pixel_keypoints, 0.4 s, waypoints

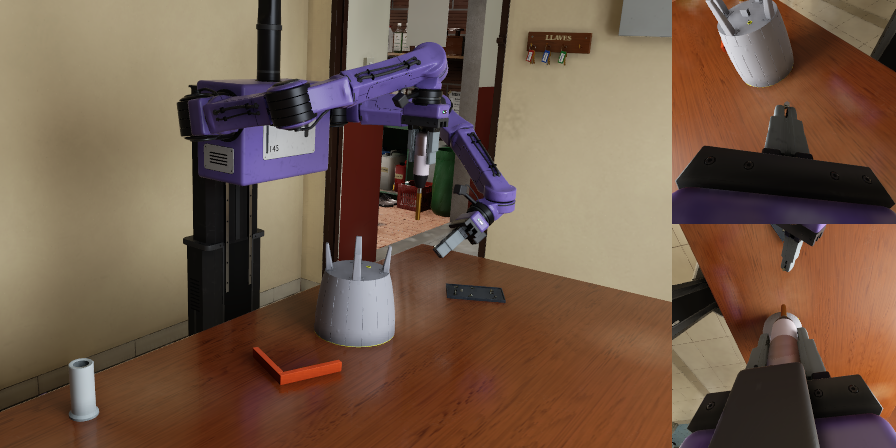R 196 -152 1549, -4 97 25, 80 19 -58, 35. L 256 65 1655, -74 63 -24, -25 7 97, 2. Base. Camera 619, 4 -97 -26

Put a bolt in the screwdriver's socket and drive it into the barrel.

R588320500576397498593401502 L624488502587523486596526485
